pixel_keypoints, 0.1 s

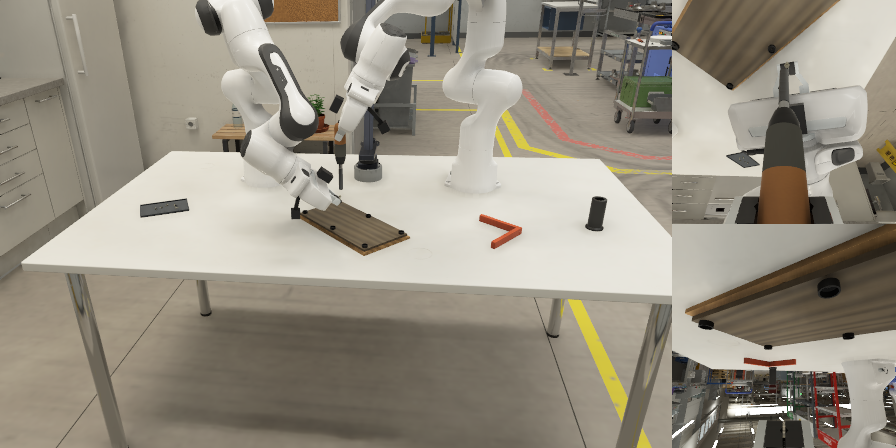R -2 -67 1474, 80 49 34, -12 -42 90, 2. L 10 -233 1403, -44 80 41, -7 42 -90, 30. Camera 1439, -3 -91 -42

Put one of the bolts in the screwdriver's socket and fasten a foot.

R462427500499463503498460498 L524302506503366510503363491
